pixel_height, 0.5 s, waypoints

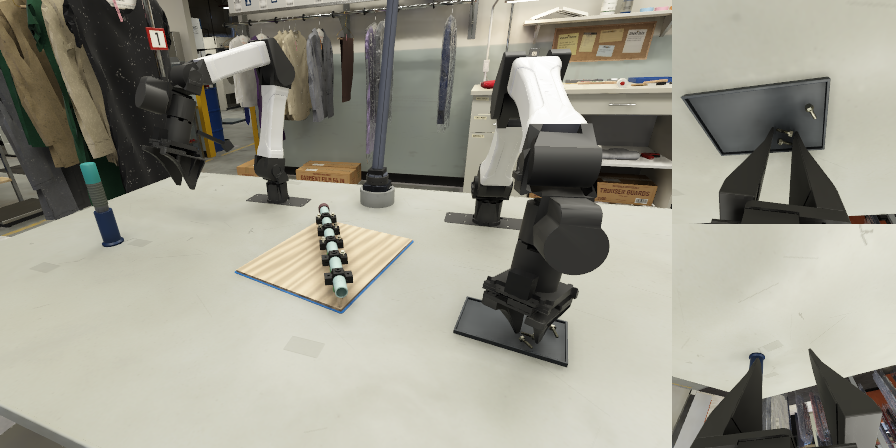R -383 254 859, -26 91 -32, 77 0 -63, 61. L 264 365 414, -12 99 -11, 66 0 -76, 26. Camera 381, -2 41 91, 100 4 0

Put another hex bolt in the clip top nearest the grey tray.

R185182127500500500500 L528329017500500500490
